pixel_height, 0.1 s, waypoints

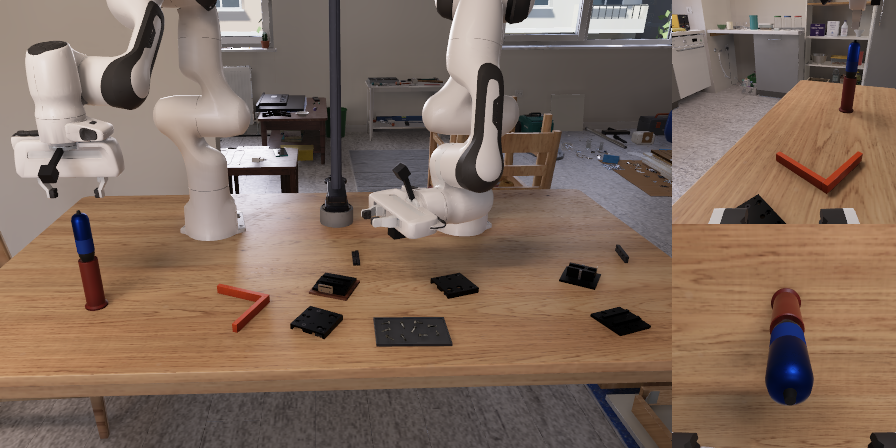R -528 364 1055, 0 100 0, -100 0 -3, 80. L 75 432 1077, -93 1 -37, -37 1 93, 33. Camera 631, 0 38 92, 100 0 0

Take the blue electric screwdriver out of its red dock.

R076200246 L371217198501500500500
